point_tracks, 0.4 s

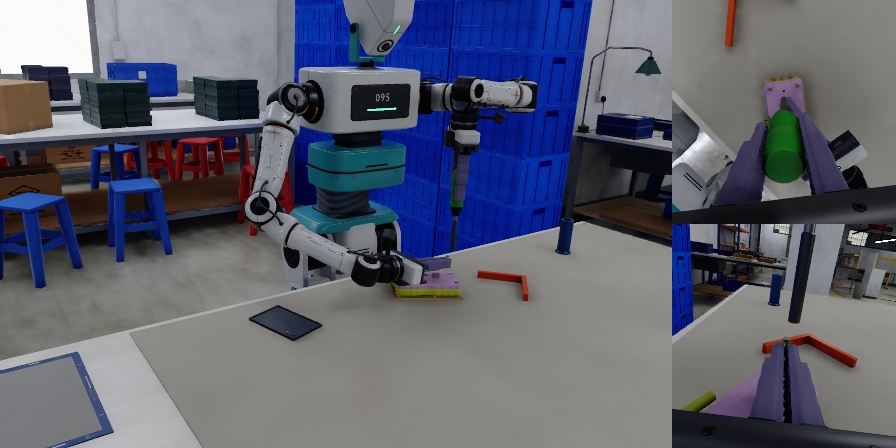R 285 101 1516, 83 -4 56, 55 27 -79, 3. L 308 -76 1466, -3 95 30, 6 31 -95, 32. Base. Camera 1401, 3 -95 -31
0: (409.1, 265.2, 1.449)
1: (440.7, 260.1, 1.525)
2: (446.7, 262.9, 1.507)
10: (460.9, 145.9, 1.430)
11: (459.2, 195.7, 1.442)
12: (453.9, 190.4, 1.491)
base: (0.000, 0.000, 0.000)

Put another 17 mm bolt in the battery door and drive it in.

0: (411.6, 261.4, 1.447)
1: (442.6, 258.4, 1.525)
2: (448.9, 261.3, 1.506)
10: (460.9, 145.6, 1.430)
11: (457.6, 193.7, 1.457)
12: (455.5, 191.7, 1.476)
